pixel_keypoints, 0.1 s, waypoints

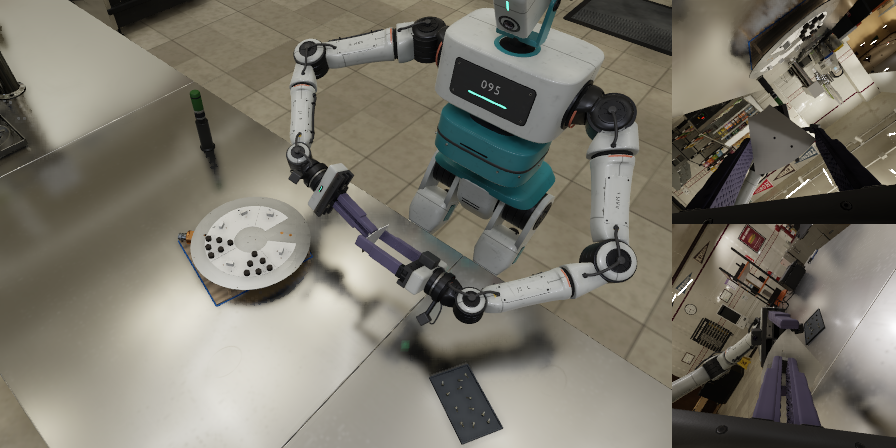R 77 16 1114, 64 69 -33, -45 69 57, 7. L 84 33 1102, -74 -52 43, -58 15 -80, 82. Base. Camera 1025, 1 -65 -76

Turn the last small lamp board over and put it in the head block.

R500457502534504502530513498 L577563499521527495548513505 B500500500
